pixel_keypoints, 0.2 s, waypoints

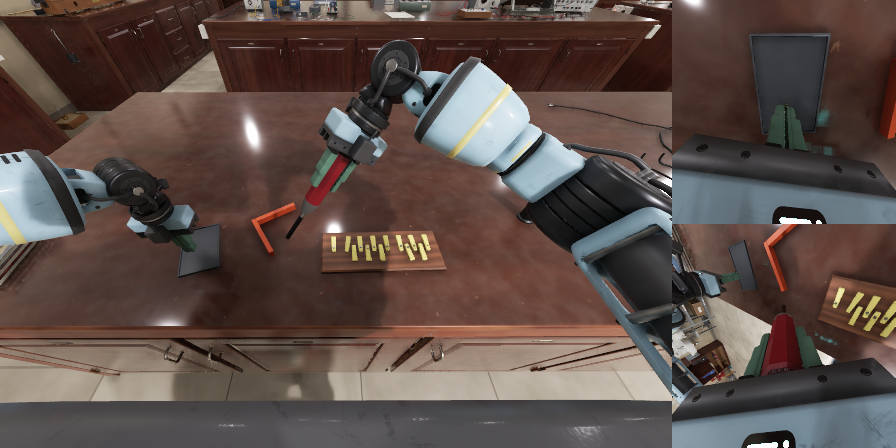R -21 -82 446, -55 69 48, 75 14 65, 33. L -364 55 567, 4 63 78, 100 -8 2, 2. Base. Head 0 50. Camera 512, 0 -64 -77

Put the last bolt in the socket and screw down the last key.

R525354498484434523493437474 L329485474368530480362530485
